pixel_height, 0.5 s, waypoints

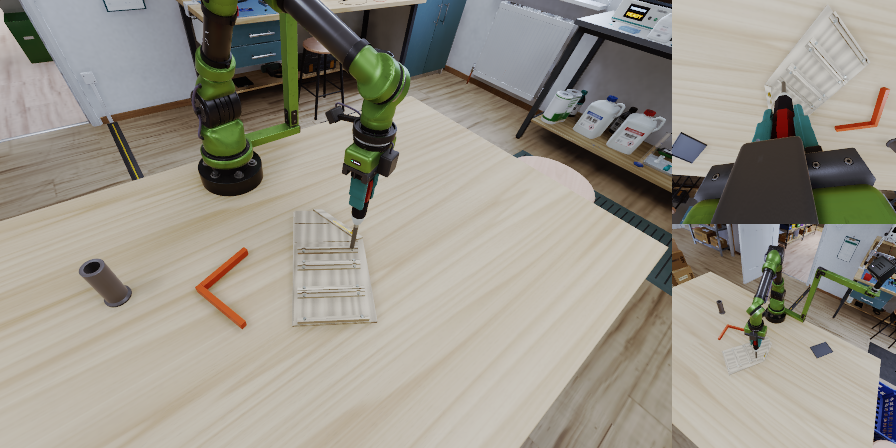R 81 398 432, 0 100 -1, -56 0 -83, 28. Camera 584, 6 74 67, 100 -8 0

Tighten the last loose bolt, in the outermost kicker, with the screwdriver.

R361196184500500500472
